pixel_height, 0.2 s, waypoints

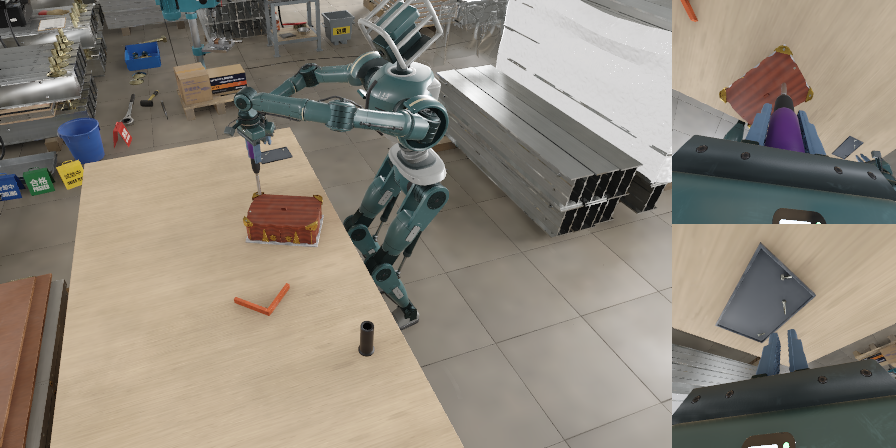R -335 1115 1908, 11 92 38, -97 1 25, 12. L -290 858 1370, 0 100 0, -61 0 80, 34. Base. Camera 1185, -1 65 76, 100 2 0

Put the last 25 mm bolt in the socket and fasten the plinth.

R266145042502513500500 L253155327500500500466 B500500500
